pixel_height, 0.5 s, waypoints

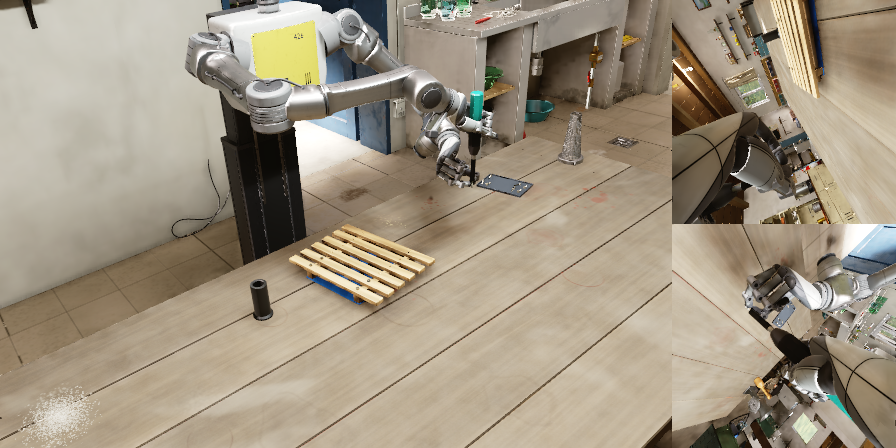R 356 551 1349, 94 29 -20, 3 49 87, 0, tips 25 82 120, 25 78 92, 6 49 79, -12 46 77. L 300 700 1379, 61 28 -74, 76 3 64, 0, tips 18 -42 122, 19 -60 123, 7 -49 68, -11 -46 60. Base. Camera 876, -4 50 87, 100 7 0

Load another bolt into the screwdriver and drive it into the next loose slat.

R500130325500500501500t503514489i500497497m499500496r500501496 L471182176500500500505t499506501i499495500m500501509r500502510 B500500500
